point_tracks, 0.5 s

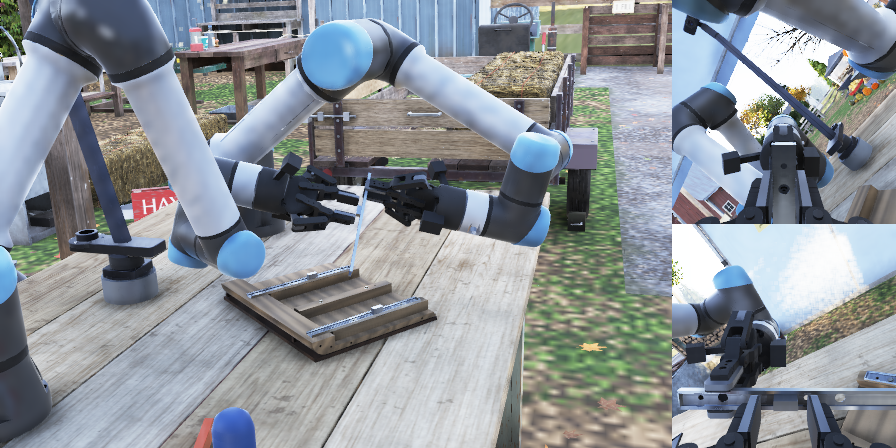R 12 -29 1277, 98 22 1, -17 78 -60, 34. L 75 -57 1307, -98 -22 1, -13 59 80, 16. Camera 524, -5 -95 -30
0: (273.7, 190.6, 1.276)
1: (344.6, 194.2, 1.293)
2: (339.3, 218.4, 1.260)
10: (444.1, 205.7, 1.306)
11: (375.7, 197.0, 1.321)
12: (379.2, 184.4, 1.293)

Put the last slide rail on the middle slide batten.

0: (276.2, 191.2, 1.275)
1: (347.0, 194.6, 1.292)
2: (341.9, 218.8, 1.260)
10: (444.1, 205.7, 1.307)
11: (376.5, 194.2, 1.315)
12: (378.5, 187.1, 1.299)
